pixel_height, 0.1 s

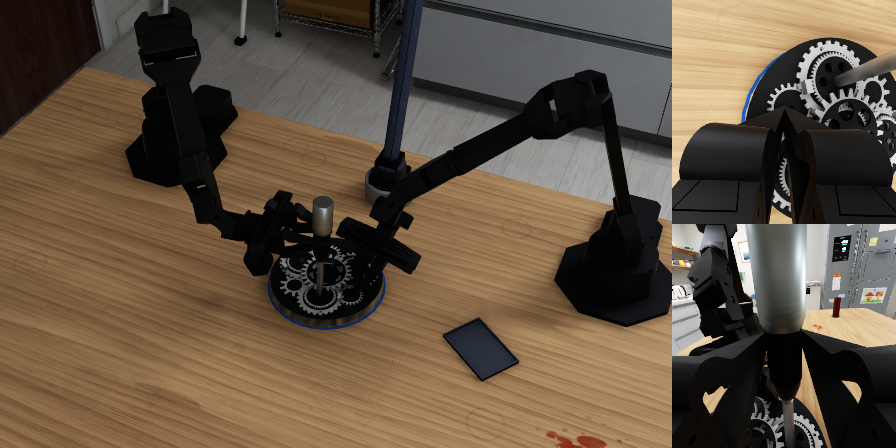R -38 1053 1104, 96 0 -29, -29 2 -96, 29. L 23 1193 1119, -38 88 -28, -86 -23 45, 0. Camera 1231, -1 68 73, 100 1 0

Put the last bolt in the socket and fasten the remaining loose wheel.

R322236177500500500489 L357286037500500500500
